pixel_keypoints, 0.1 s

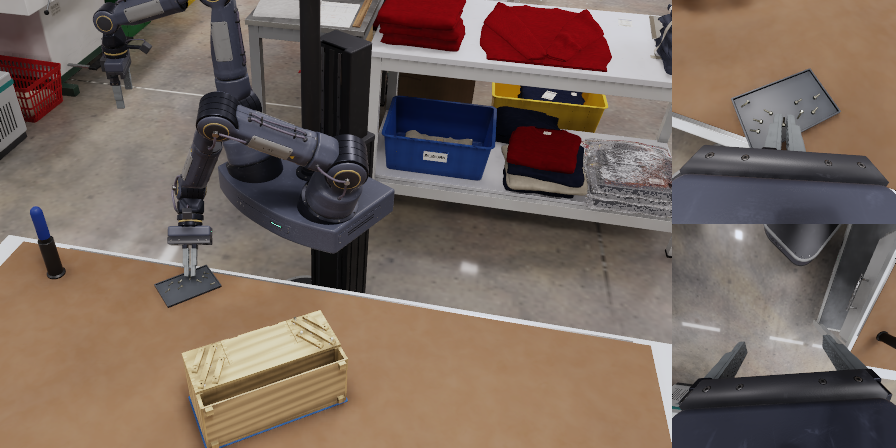R -609 -373 1879, -1 79 62, 7 61 -79, 110. L -385 127 1721, 2 99 -12, -100 2 -4, 6. Base. Camera 1186, 2 -79 -62

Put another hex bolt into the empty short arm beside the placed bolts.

R281247500293290502285323498 L355499495350566495357566495 B500500500
